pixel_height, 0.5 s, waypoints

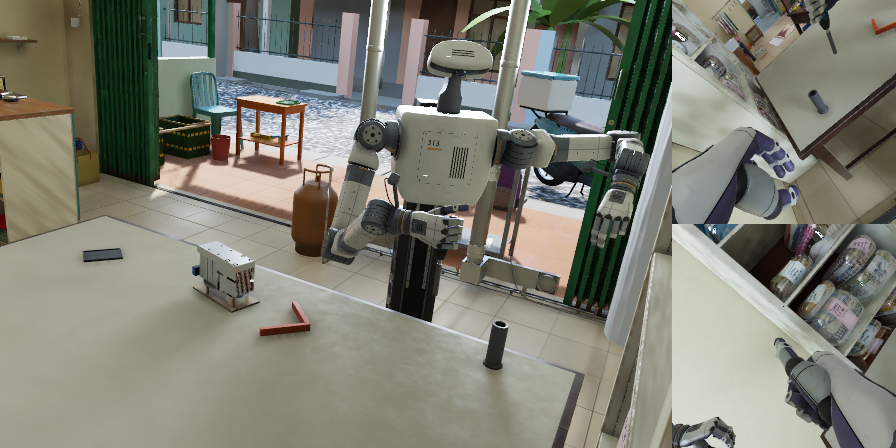R 355 436 1304, 97 -1 22, 22 -6 -97, 0, tips 65 95 79, 22 34 66, 6 30 62, -12 31 67, -28 41 75. L 732 494 1416, 0 100 0, 56 0 83, 16, tips 15 -31 124, 23 -62 125, 6 -62 125, -10 -40 66, -21 -39 60. Base. Camera 778, 3 34 94, 100 -9 0

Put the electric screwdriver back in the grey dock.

R536239324500481501500t499501500i500502496m500504496r501502497l500500497 L599240283500500500501t500501500i500500500m500500500r500500500l500500500 B500500500
